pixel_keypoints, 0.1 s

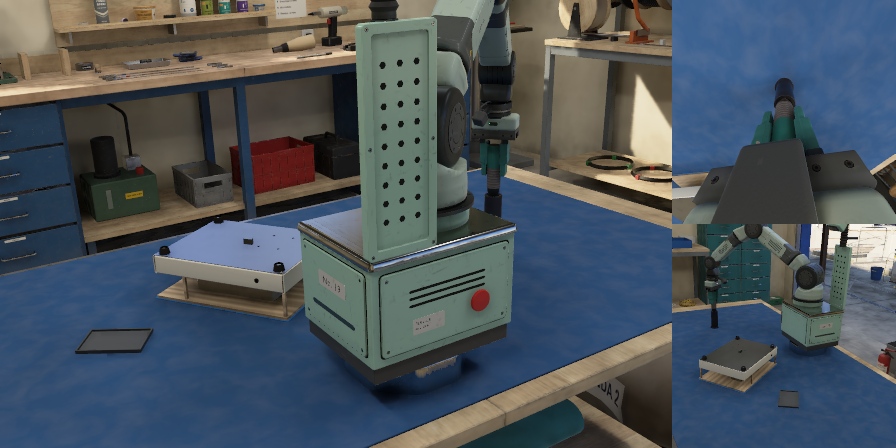R 352 -122 1621, 5 94 34, 92 9 -38, 30. Camera 608, -5 -94 -34

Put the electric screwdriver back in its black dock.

R656342502651420498660421505
